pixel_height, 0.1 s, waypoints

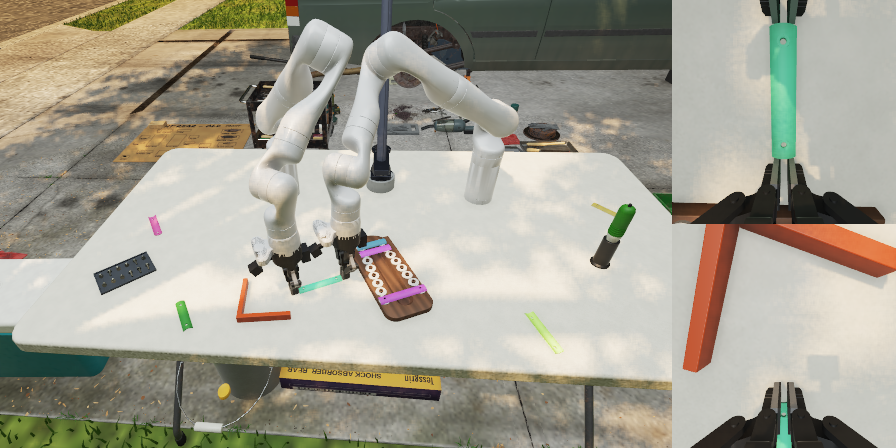R -137 764 704, 3 100 1, -35 0 94, 6. L -2 764 756, -3 100 -1, -36 0 93, 7. Camera 790, -2 62 78, 100 3 0

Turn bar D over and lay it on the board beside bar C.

R293284028500500500502 L343269028500500501502
